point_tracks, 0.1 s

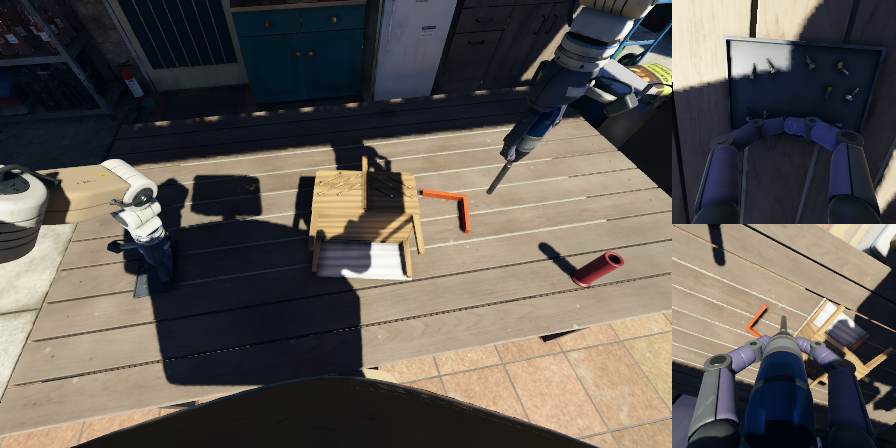R 319 -129 490, 1 58 81, -87 41 -28, 23, tips 0 -21 145, 0 18 145. L -435 119 735, -15 64 76, -35 -75 56, 0, tips 0 8 130, 0 -6 131. Base. Head 0 55. Camera 674, 0 -57 -82
0: (562.3, 81.0, 0.393)
1: (526.0, 145.1, 0.496)
2: (509.3, 153.3, 0.484)
3: (0.000, -0.021, 0.145)
4: (0.000, 0.018, 0.145)
10: (153.6, 241.6, 0.644)
11: (168.9, 265.3, 0.741)
12: (169.0, 271.7, 0.729)
13: (0.000, 0.008, 0.130)
14: (0.000, -0.006, 0.131)
base: (0.000, 0.000, 0.000)
head: (0.000, 0.959)

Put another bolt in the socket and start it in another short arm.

0: (562.6, 80.3, 0.392)
1: (523.2, 146.1, 0.494)
2: (512.4, 151.4, 0.486)
3: (0.000, 0.000, 0.136)
4: (0.000, -0.011, 0.130)
10: (153.8, 241.8, 0.645)
11: (169.0, 265.4, 0.741)
12: (169.1, 271.9, 0.730)
13: (0.000, 0.005, 0.128)
14: (0.000, -0.001, 0.128)
